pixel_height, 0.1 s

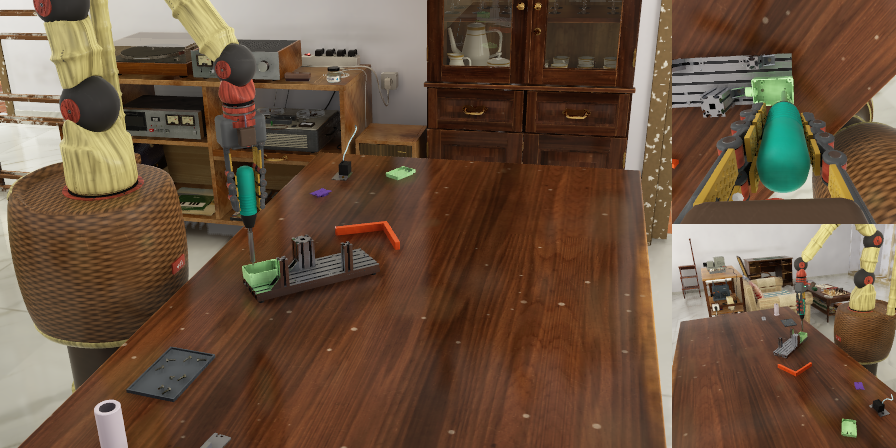R -209 596 1554, 0 100 1, -91 0 -41, 36. Base. Camera 809, -2 39 92, 100 4 0

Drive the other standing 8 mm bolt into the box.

R245204199500500500464 B500500500
